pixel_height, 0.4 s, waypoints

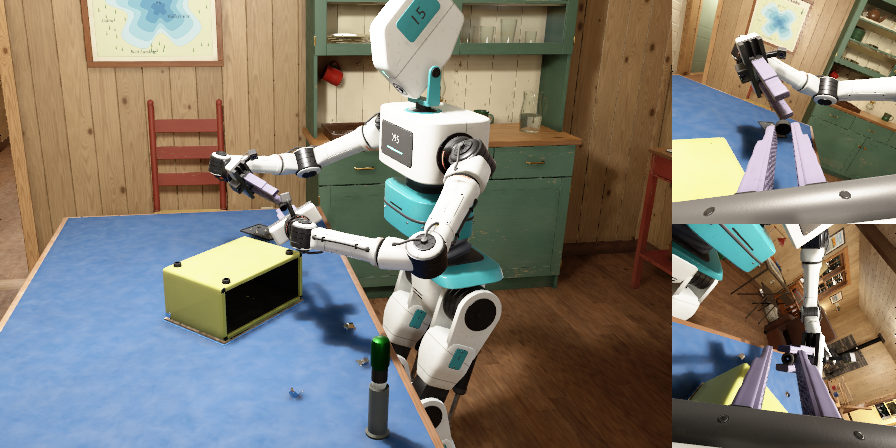R -161 553 1831, 71 18 -68, -33 -77 -55, 32. L -131 575 1770, -24 8 97, 84 -49 25, 20. Base. Camera 829, 0 33 95, 100 -1 0

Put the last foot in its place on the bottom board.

R275195276 L283206258513498502494 B500500500
